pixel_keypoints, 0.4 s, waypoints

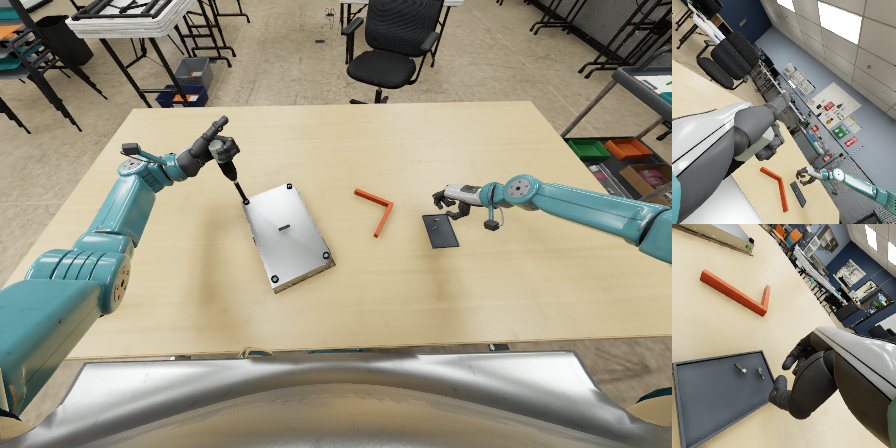R 325 -37 709, -6 48 87, -64 -69 34, 4, tips 18 33 106, 18 61 108, 7 44 74. L -223 -157 532, 95 22 -24, -32 79 -52, 0, tips 66 -94 80, 21 -41 77, 5 -38 74. Base. Head -1 58. Camera 1368, 0 -53 -85

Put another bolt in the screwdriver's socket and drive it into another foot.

R627444499610486497601475502t500500500i500500500m500500499 L359385503399400504404392504t498499500i500499494m501498494
